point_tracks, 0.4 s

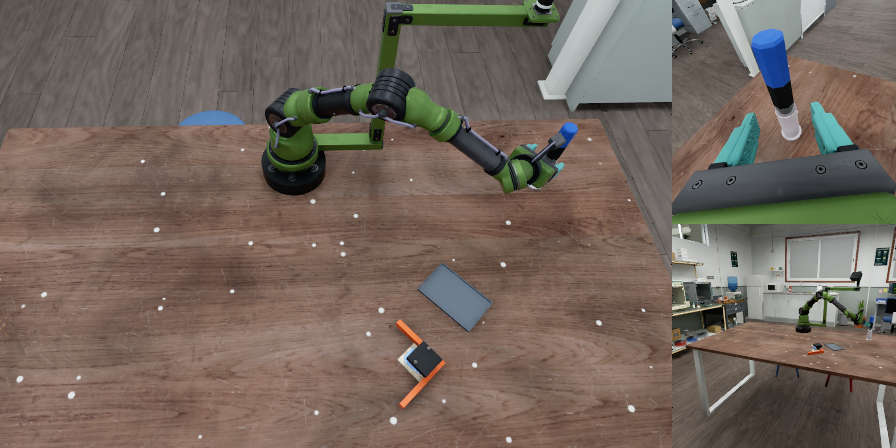R 498 -155 1107, 64 -26 72, 68 64 -36, 66. Camera 1013, 2 -51 -86
0: (526.4, 167.2, 1.021)
1: (528.7, 147.8, 1.123)
2: (558.8, 169.0, 1.092)

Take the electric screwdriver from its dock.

0: (536.4, 159.2, 1.044)
1: (537.9, 140.9, 1.146)
2: (567.6, 161.5, 1.115)
